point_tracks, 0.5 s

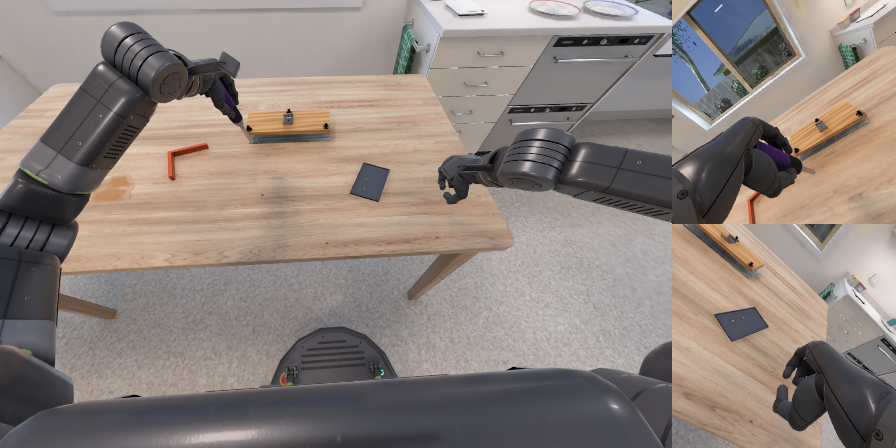R 259 -72 542, -1 54 84, -6 -84 54, 2, tips 18 34 107, 18 60 108, 7 43 74, -10 40 66, -21 39 60. L -245 -275 527, 4 24 97, 7 97 -24, 21, tips 15 -28 123, 23 -62 125, 6 -67 125, -10 -43 56, -22 -42 50. Base. Head -3 53. Camera 561, 0 -54 -84
0: (468.2, 153.0, 0.441)
1: (444.5, 196.7, 0.536)
2: (441.5, 189.4, 0.548)
3: (0.018, 0.034, 0.107)
4: (0.018, 0.060, 0.108)
5: (0.007, 0.043, 0.074)
6: (-0.010, 0.040, 0.066)
7: (-0.021, 0.039, 0.060)
10: (197.6, 55.6, 0.411)
11: (229.7, 112.4, 0.522)
12: (230.4, 97.4, 0.532)
13: (0.015, -0.028, 0.123)
14: (0.023, -0.062, 0.125)
15: (0.006, -0.067, 0.125)
16: (-0.010, -0.043, 0.056)
17: (-0.022, -0.042, 0.050)
base: (0.000, 0.000, 0.000)
head: (-0.059, 0.922)

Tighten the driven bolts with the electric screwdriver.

0: (468.4, 152.9, 0.441)
1: (444.6, 196.7, 0.536)
2: (441.6, 189.4, 0.548)
3: (0.018, 0.034, 0.106)
4: (0.018, 0.061, 0.108)
5: (0.007, 0.043, 0.073)
10: (196.4, 33.1, 0.429)
11: (223.9, 99.5, 0.524)
12: (223.9, 93.4, 0.538)
13: (0.015, -0.050, 0.115)
14: (0.023, -0.059, 0.124)
15: (0.006, -0.055, 0.120)
